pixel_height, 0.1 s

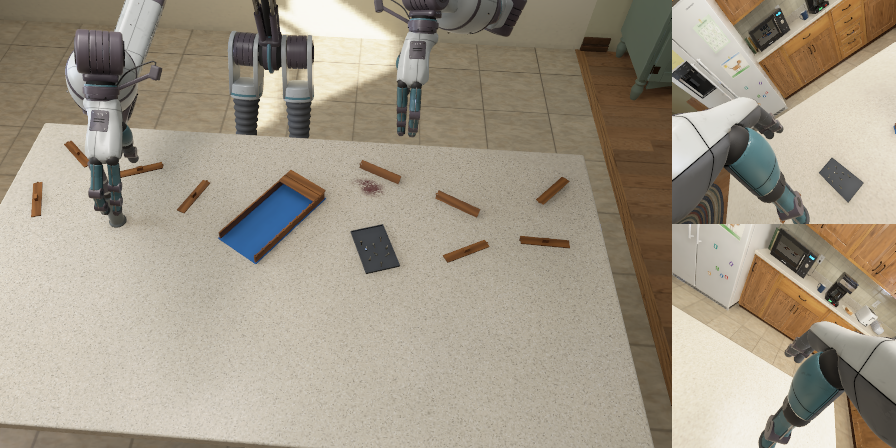R -423 929 869, 0 100 -2, -8 -2 -100, 119, tips 21 -13 152, 30 130 154, 6 130 155. L 165 937 1105, 0 100 -3, 8 3 100, 119, tips 21 14 152, 30 -130 154, 6 -130 154. Base. Camera 1376, 1 77 63, 100 -1 0

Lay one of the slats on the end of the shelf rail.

R122181444502500499500 L405107442502500500500
